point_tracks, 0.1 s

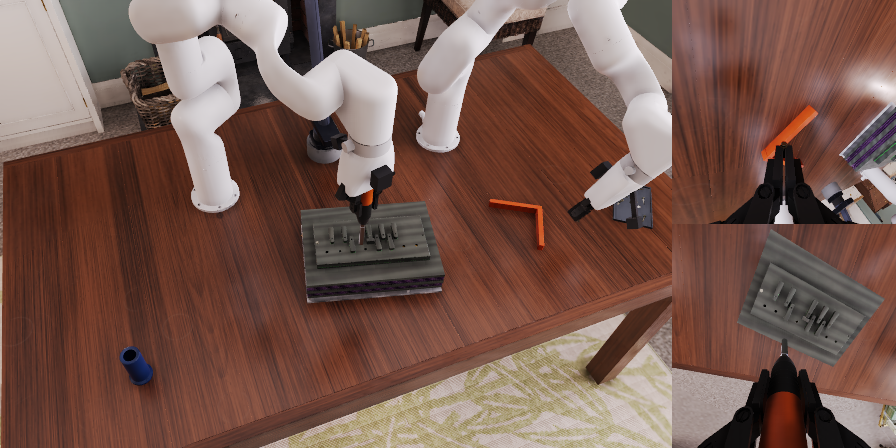R 55 -46 1091, -2 63 77, 85 -40 35, 29. L 583 -32 1333, -47 55 69, -74 18 -65, 2. Camera 1861, 1 -64 -77
0: (367.1, 154.5, 0.998)
1: (352.7, 204.3, 1.082)
2: (373.6, 194.4, 1.100)
10: (620.8, 179.0, 1.250)
11: (577.3, 210.2, 1.326)
12: (581.5, 208.6, 1.340)

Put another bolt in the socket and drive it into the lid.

0: (384.8, 155.3, 0.976)
1: (375.3, 203.1, 1.065)
2: (383.8, 199.1, 1.072)
10: (606.7, 182.1, 1.235)
11: (560.2, 210.6, 1.308)
12: (564.8, 211.2, 1.320)
